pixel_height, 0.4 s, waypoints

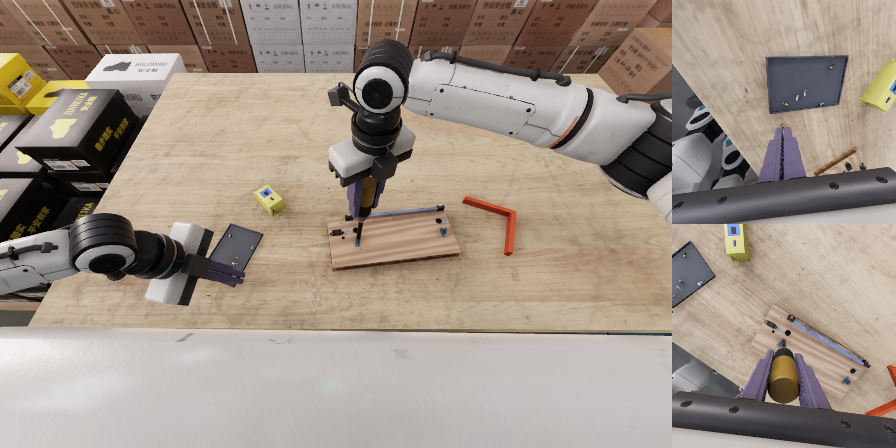R 55 434 307, 0 100 0, 87 0 49, 34. L -213 542 196, 32 93 16, 19 -23 95, 2. Base. Camera 597, 0 86 52, 100 0 0

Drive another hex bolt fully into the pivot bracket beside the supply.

R362204164500500500490 L275286065535542508501 B500500500
